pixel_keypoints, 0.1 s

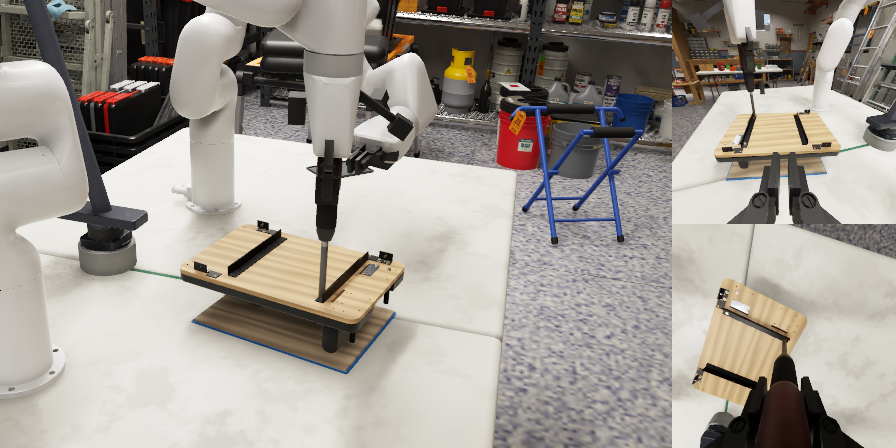R -11 -58 952, -5 91 41, 0 41 -91, 33. L 42 -113 1269, -50 49 -71, -86 -24 44, 8. Camera 610, 5 -91 -40

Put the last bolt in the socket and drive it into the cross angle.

R494312502490436486489444519 L551366500514403501530409499
